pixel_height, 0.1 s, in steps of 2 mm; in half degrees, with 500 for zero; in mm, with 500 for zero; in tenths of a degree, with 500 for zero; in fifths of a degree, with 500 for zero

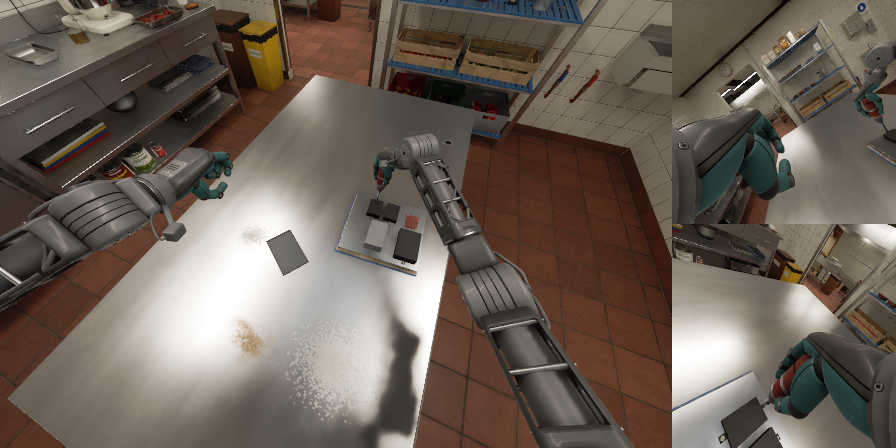R 150 571 531, -7 100 -5, -21 4 98, 26, tips 9 22 123, 24 60 124, 7 66 125, -11 43 56. L -240 371 342, 18 86 47, -30 50 -81, 4, tips 18 -33 107, 18 -61 108, 6 -43 74, -10 -40 66. Base. Head 0 58. Camera 1481, 0 85 52, 100 0 0

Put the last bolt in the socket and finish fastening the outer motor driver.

R380180452500501499485t509532490i499495498m499481491r500499501 L227180555500500500499t500501500i500500500m500501499r500500500 B500500500 E500500
